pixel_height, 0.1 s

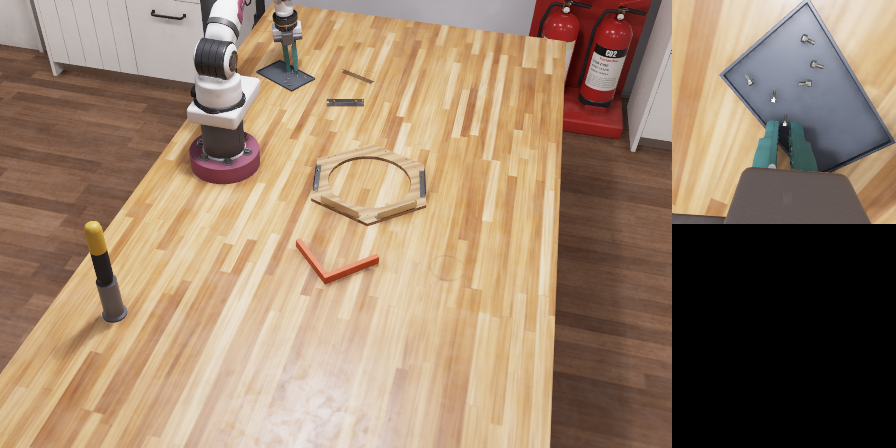R -105 1090 1916, 10 99 8, -99 10 -8, 10. Camera 1107, 1 66 75, 100 -2 0

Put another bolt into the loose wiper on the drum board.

R291066018500500500490
